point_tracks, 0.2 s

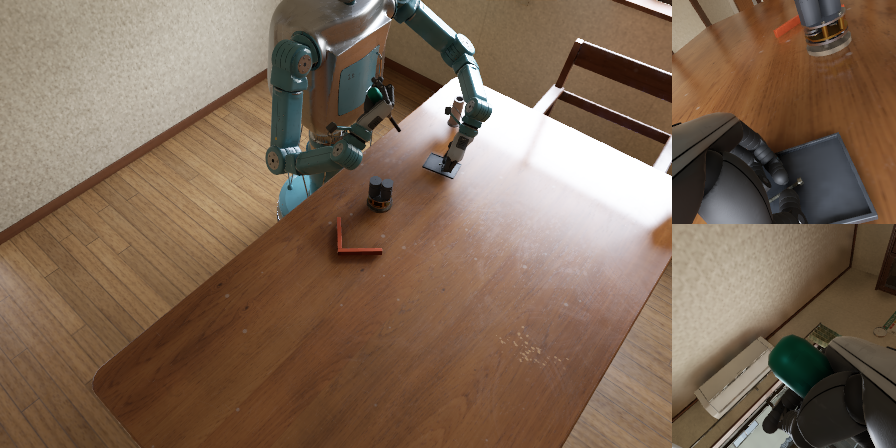R 115 -392 1388, 1 -98 19, 87 -8 -48, 0, tips 10 52 118, 20 35 117, 6 40 75. L 370 -198 1768, -27 49 83, 24 -79 56, 1, tips 18 -34 107, 19 -58 107, 7 -44 74. Base. Camera 2031, 1 -61 -79
0: (377.7, 119.9, 1.364)
1: (374.1, 78.9, 1.392)
2: (380.8, 77.3, 1.383)
3: (0.010, 0.052, 0.118)
4: (0.020, 0.035, 0.117)
5: (0.006, 0.040, 0.075)
10: (458.7, 144.1, 1.669)
11: (442.6, 163.4, 1.774)
12: (441.8, 167.9, 1.762)
13: (0.018, -0.034, 0.107)
14: (0.019, -0.058, 0.107)
15: (0.007, -0.044, 0.074)
base: (0.000, 0.000, 0.000)

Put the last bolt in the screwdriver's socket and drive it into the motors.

0: (377.8, 119.6, 1.363)
1: (374.1, 78.8, 1.392)
2: (380.9, 77.1, 1.382)
3: (0.020, 0.071, 0.108)
4: (0.023, 0.023, 0.109)
5: (0.007, 0.040, 0.071)
10: (458.1, 145.0, 1.674)
11: (442.1, 164.3, 1.778)
12: (441.3, 168.5, 1.767)
13: (0.018, -0.037, 0.106)
14: (0.018, -0.057, 0.108)
